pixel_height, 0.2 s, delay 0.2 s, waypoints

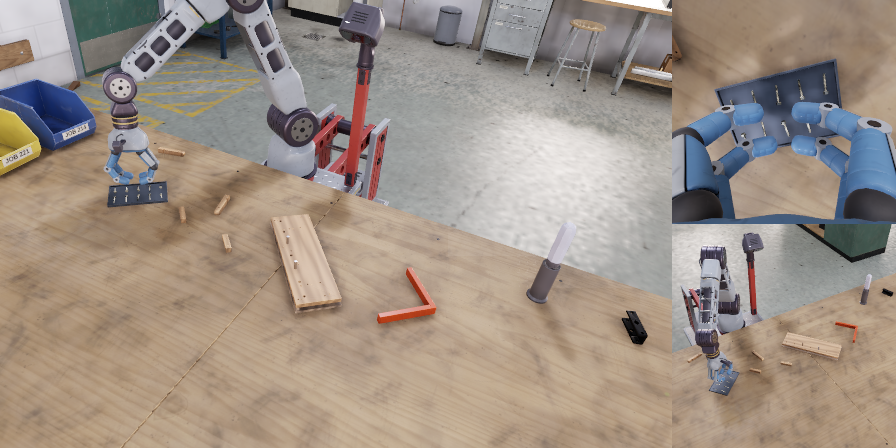R -468 724 1096, 5 98 -17, -100 4 -9, 24, tips 18 -25 131, 18 15 130, -18 15 131, -18 -15 131. Base. Camera 764, 5 59 80, 100 -9 0

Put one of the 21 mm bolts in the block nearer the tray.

R134183033498503499489t500510500i500498500m500498500r500502500 B500500500
